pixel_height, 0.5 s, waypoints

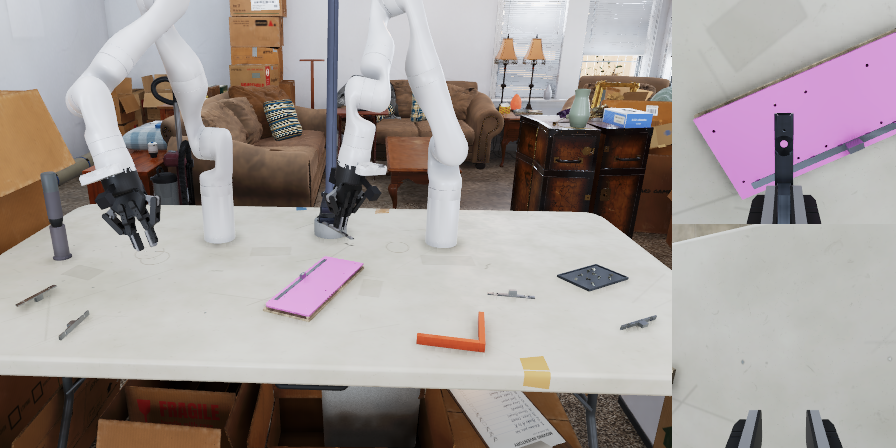R -411 414 1094, 32 93 -17, -94 34 9, 26. L 14 435 1273, -19 98 1, -72 -13 -68, 7. Camera 585, 0 33 94, 100 0 0

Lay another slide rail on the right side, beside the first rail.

R090259129503501526500 L343235090503463482493
